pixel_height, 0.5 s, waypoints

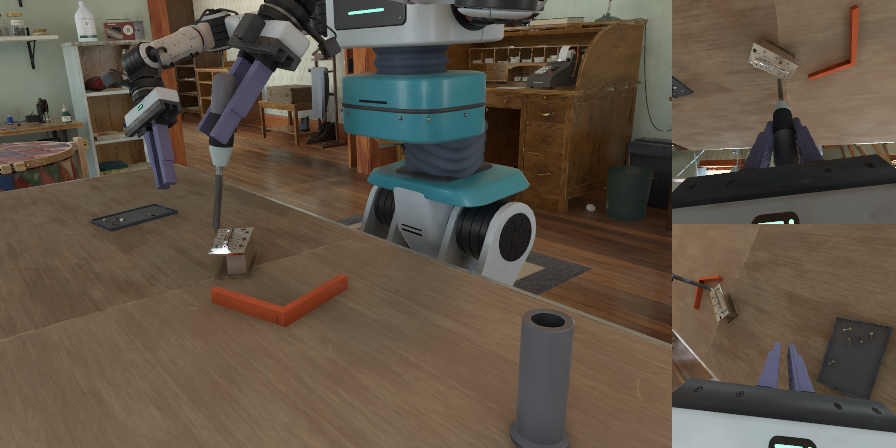R -339 234 1057, 21 85 -48, -74 46 49, 14. L -173 105 784, -55 78 -29, 58 10 -81, 34. Base. Camera 323, -1 30 95, 100 5 0

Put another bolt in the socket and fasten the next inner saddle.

R146192056551560501500 L215132214500500500466 B500500500
